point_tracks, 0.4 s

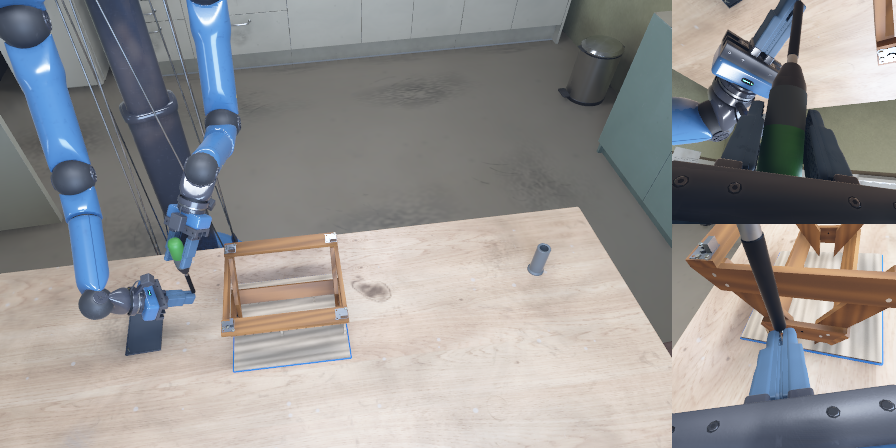R -379 189 1345, 78 2 63, 47 64 -61, 2. L -372 83 1232, -30 93 19, 86 35 -36, 38. Base. Camera 2051, -3 -67 -74
0: (140.8, 299.4, 1.270)
1: (186.7, 293.2, 1.352)
2: (189.2, 299.4, 1.339)
10: (189.6, 210.4, 1.208)
11: (186.4, 262.8, 1.221)
12: (167.8, 253.5, 1.242)
base: (0.000, 0.000, 0.000)

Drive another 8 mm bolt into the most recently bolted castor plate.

0: (140.5, 299.4, 1.270)
1: (186.1, 292.2, 1.354)
2: (189.4, 300.3, 1.336)
10: (189.6, 210.2, 1.208)
11: (184.7, 261.8, 1.223)
12: (169.1, 254.0, 1.240)
